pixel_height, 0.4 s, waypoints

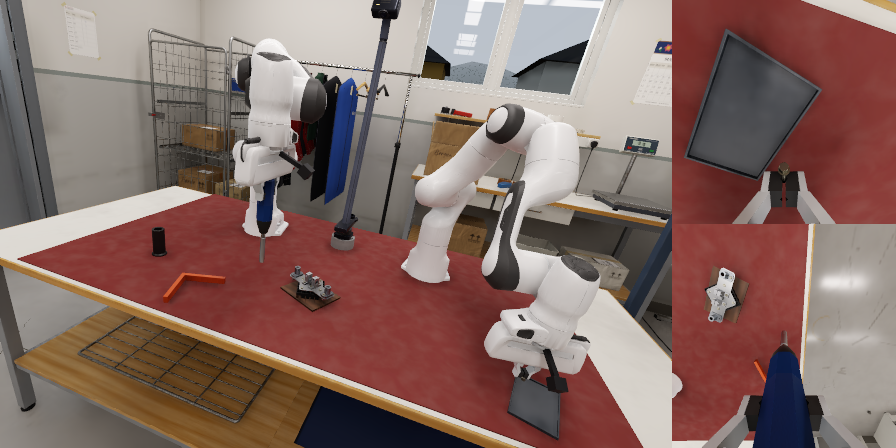R -132 213 722, 0 100 0, -31 0 -95, 34. L 497 515 578, -6 100 4, -100 -6 8, 3. Camera 576, 5 35 94, 99 -13 0

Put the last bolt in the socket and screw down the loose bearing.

R265191364500500500490 L498357076518431510498
